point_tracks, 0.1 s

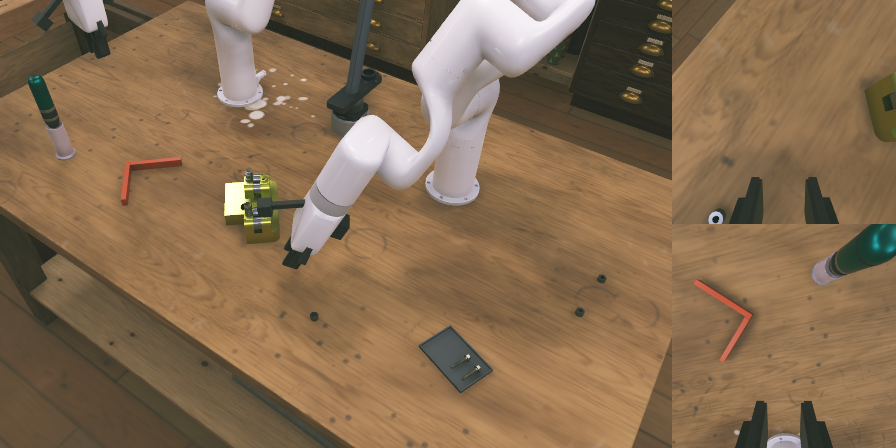R -518 -392 1283, -1 69 72, -68 -54 51, 23. L -76 50 1114, -44 61 66, 3 -72 69, 30. Camera 947, 1 -69 -72
0: (79.0, -12.0, 1.196)
1: (100.7, 46.0, 1.272)
2: (91.3, 38.4, 1.294)
10: (321.2, 209.7, 1.035)
11: (295.3, 240.1, 1.131)
12: (293.4, 259.9, 1.097)

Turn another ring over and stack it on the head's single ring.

0: (78.9, -12.0, 1.196)
1: (100.7, 46.0, 1.272)
2: (91.2, 38.4, 1.294)
10: (333.6, 232.7, 1.010)
11: (307.1, 261.2, 1.108)
12: (304.6, 282.2, 1.074)
